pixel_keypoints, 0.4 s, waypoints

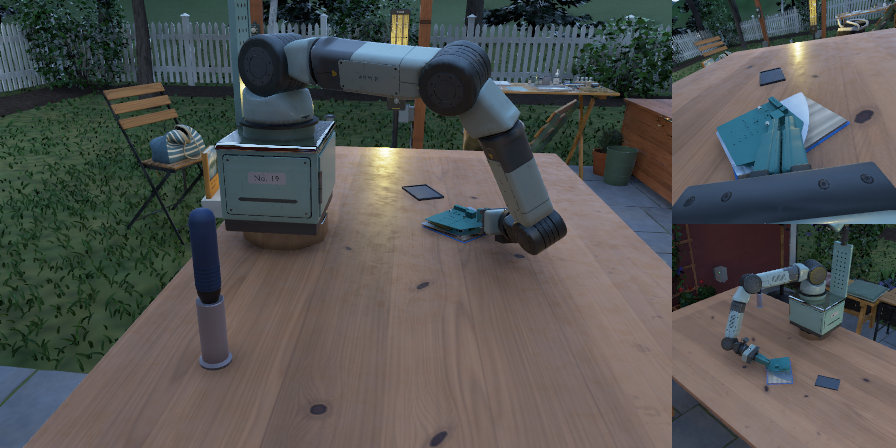R 338 -21 1199, -18 -15 97, 98 -7 17, 6. Camera 1241, 0 -93 -38

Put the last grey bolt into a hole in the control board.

R673495501642486502651485501
